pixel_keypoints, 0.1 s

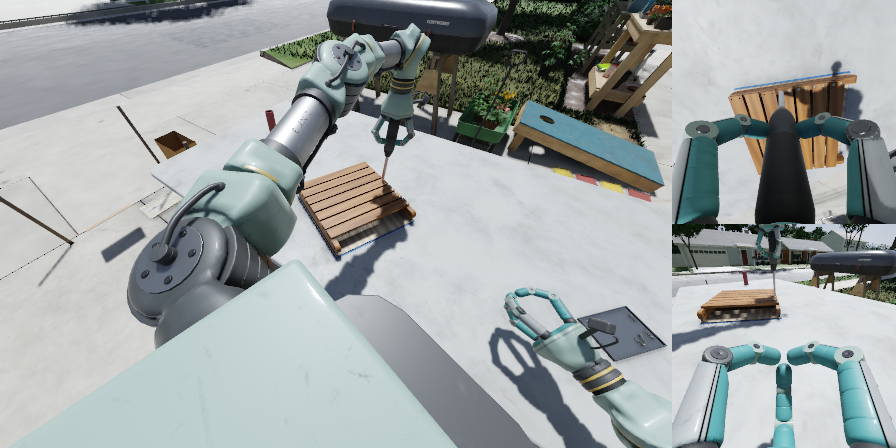R 390 155 499, -34 -63 70, 84 14 53, 9, tips 0 -13 133, 11 6 133, -11 6 133. L 172 -259 712, -1 66 75, 77 49 -42, 30, tips 0 22 132, 20 -14 132, -19 -11 132. Base. Head 50 50. Camera 1352, 0 -63 -77

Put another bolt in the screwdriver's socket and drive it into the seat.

R730684501670603501676602501t500501500i500500500m500500500 L560323514558385515547379509t500499500i498501500m502501501 B500500500 E499500
